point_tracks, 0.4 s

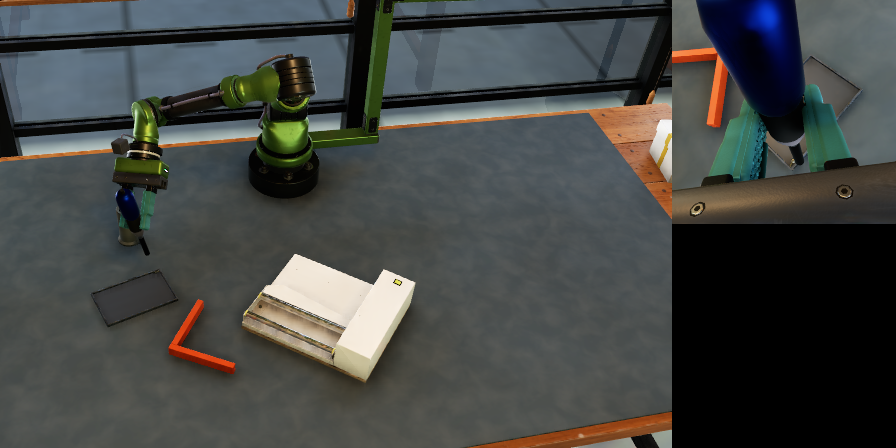R -390 -3 1564, -10 99 -13, -99 -8 11, 29. Camera 1243, 7 -73 -68
0: (141.9, 161.3, 1.579)
1: (146.2, 222.8, 1.561)
2: (121.7, 220.6, 1.566)

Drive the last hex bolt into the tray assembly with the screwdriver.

0: (152.7, 166.0, 1.625)
1: (147.6, 222.6, 1.587)
2: (137.5, 221.6, 1.587)
